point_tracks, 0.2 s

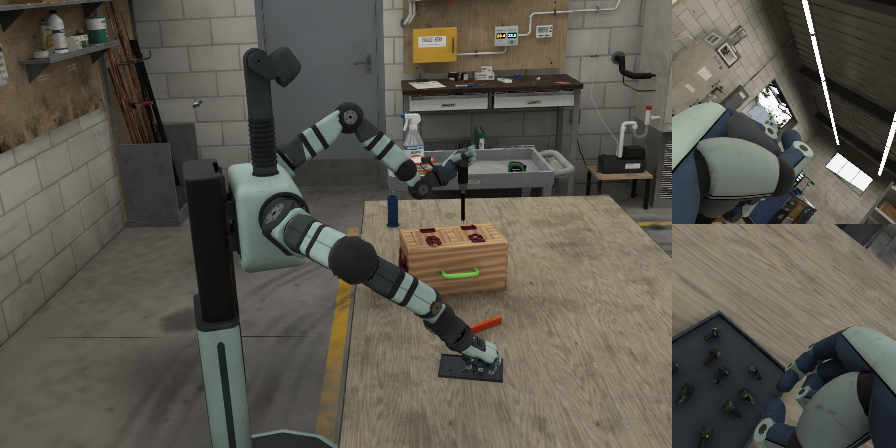R 334 335 1552, 8 79 61, 99 0 -14, 2, tips 14 29 90, 15 51 91, 6 37 63, -8 34 55. L 419 -208 1967, 85 -20 -48, -29 58 -76, 0, tips 32 -53 86, 16 -31 67, 5 -27 63, -7 -24 58. Base. Camera 892, -5 -94 -34
0: (482.6, 332.4, 1.480)
1: (475.1, 368.3, 1.554)
2: (484.9, 368.6, 1.551)
3: (0.014, 0.029, 0.090)
4: (0.015, 0.051, 0.091)
5: (0.006, 0.037, 0.063)
6: (-0.008, 0.034, 0.055)
10: (440.5, 162.0, 2.024)
11: (478.1, 153.5, 1.959)
12: (479.0, 150.1, 1.974)
13: (0.032, -0.053, 0.086)
14: (0.016, -0.031, 0.067)
15: (0.005, -0.027, 0.063)
16: (-0.007, -0.024, 0.058)
base: (0.000, 0.000, 0.000)

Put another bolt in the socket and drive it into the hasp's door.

0: (482.5, 332.4, 1.479)
1: (475.1, 368.3, 1.554)
2: (484.8, 368.6, 1.551)
6: (-0.008, 0.034, 0.056)
10: (440.6, 163.5, 2.025)
11: (478.3, 155.3, 1.959)
12: (479.2, 151.8, 1.975)
13: (0.029, -0.063, 0.080)
14: (0.016, -0.036, 0.043)
15: (0.005, -0.038, 0.043)
16: (-0.006, -0.037, 0.040)
